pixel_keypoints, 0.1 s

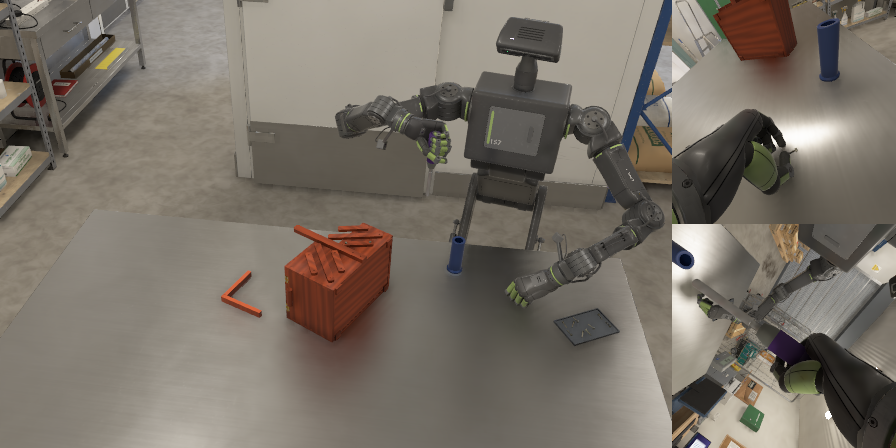R 285 -170 1767, 35 71 -60, 91 -11 41, 0, tips 36 63 103, 20 36 70, 5 35 70, -9 31 65, -21 38 55. L 525 212 1931, -9 59 80, 98 -7 16, 0, tips 17 -35 106, 19 -58 108, 6 -43 75, -10 -40 66, -21 -39 59. Base. Camera 2090, 1 -80 -60

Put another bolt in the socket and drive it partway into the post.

R587359500604402500610402500t499502500i501509488m500509489r499511487l501500501 L694576503682608502678609503t500499501i501500500m500500500r500500500l499500500 B500500500
